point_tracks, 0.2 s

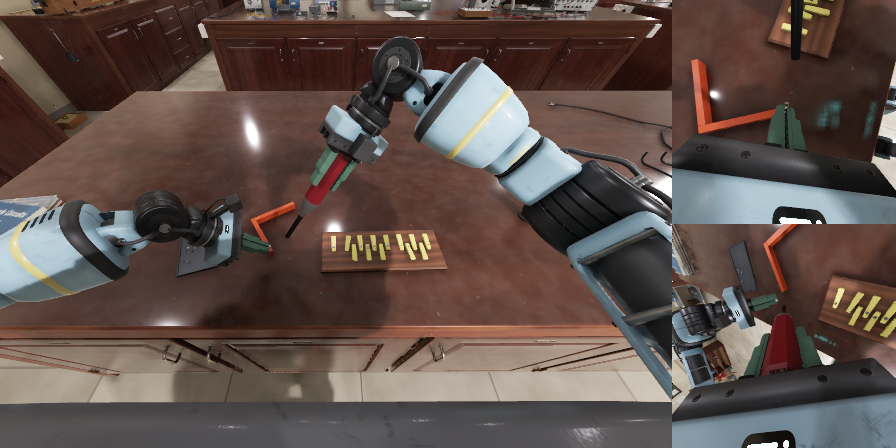R -21 -83 441, -55 69 48, 75 15 65, 33. L -172 55 538, 57 33 75, 17 85 -50, 2. Base. Head 0 50. Camera 506, 0 -64 -77
0: (361.9, 124.4, 0.384)
1: (313.1, 176.1, 0.424)
2: (334.6, 183.5, 0.458)
10: (212.2, 231.0, 0.447)
11: (261.9, 250.7, 0.532)
12: (261.8, 242.5, 0.543)
base: (0.000, 0.000, 0.000)
head: (-0.002, 0.873)

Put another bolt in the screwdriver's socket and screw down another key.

0: (362.3, 123.8, 0.383)
1: (320.3, 178.1, 0.433)
2: (328.4, 180.9, 0.446)
10: (217.3, 233.0, 0.447)
11: (268.7, 249.9, 0.529)
12: (267.6, 242.7, 0.540)
